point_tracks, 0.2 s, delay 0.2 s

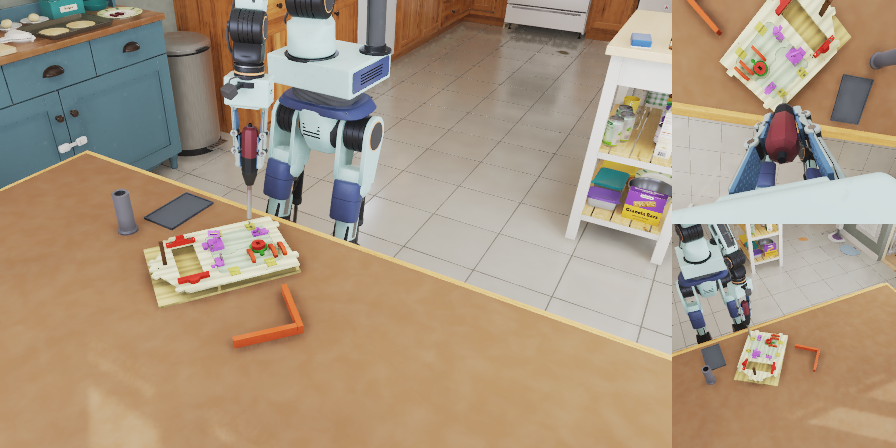R -192 -149 1304, -6 89 46, -99 -11 8, 34. Base. Camera 773, 0 -84 -54
0: (248.5, 103.4, 1.249)
1: (260.6, 157.3, 1.302)
2: (237.0, 154.9, 1.306)
base: (0.000, 0.000, 0.000)

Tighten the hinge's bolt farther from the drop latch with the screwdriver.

0: (249.0, 106.4, 1.251)
1: (253.7, 159.4, 1.306)
2: (245.0, 158.5, 1.307)
